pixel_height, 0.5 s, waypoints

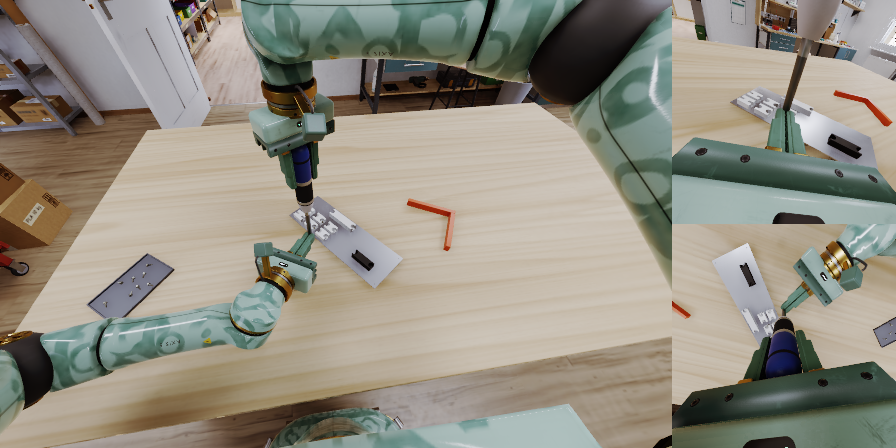R -59 273 328, 0 100 0, -79 0 -61, 33. L -63 447 318, 35 21 91, 93 0 -36, 1. Base. Camera 520, 0 78 63, 100 0 0

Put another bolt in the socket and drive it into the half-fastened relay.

R301174248500500500490 L307238072500500500512 B500500500
